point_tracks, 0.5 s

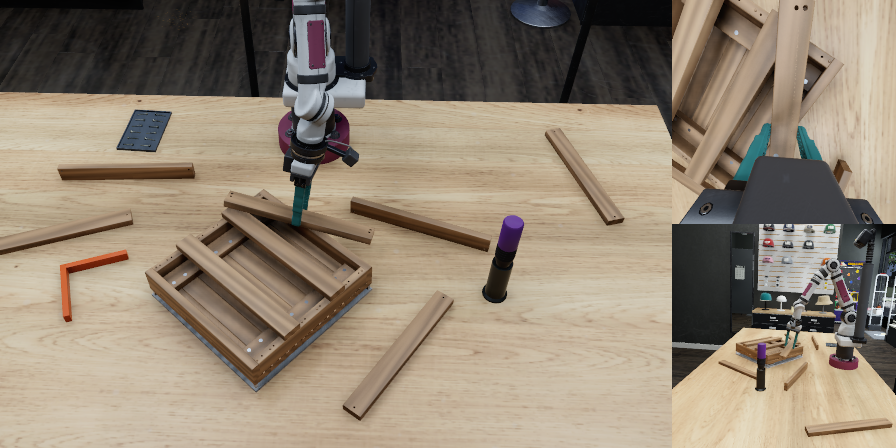R -72 -22 1346, -14 77 62, 24 -59 77, 37. Camera 1080, -1 -67 -74
0: (305.6, 161.9, 1.271)
1: (294.9, 220.2, 1.323)
2: (303.0, 203.6, 1.368)

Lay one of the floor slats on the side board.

0: (304.5, 155.8, 1.259)
1: (296.5, 209.1, 1.326)
2: (299.6, 203.2, 1.342)
